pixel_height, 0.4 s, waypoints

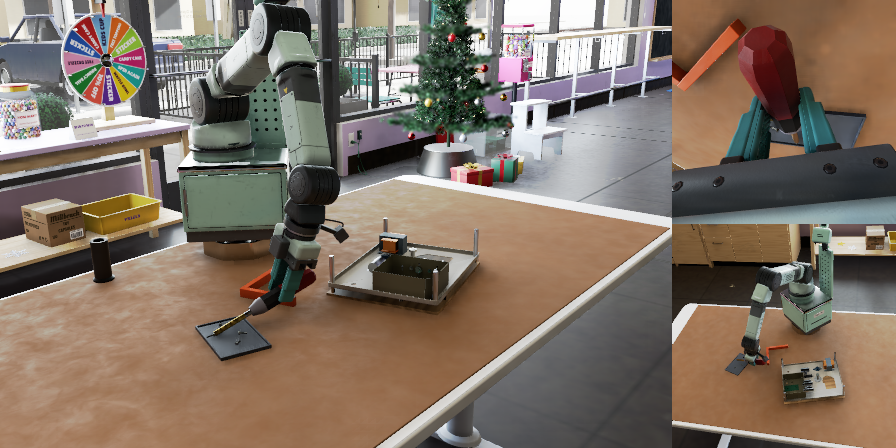R -117 506 1203, -32 95 8, 54 25 -80, 31. Camera 572, -1 30 95, 100 2 0

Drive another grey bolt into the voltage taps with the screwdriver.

R279288068500500500469
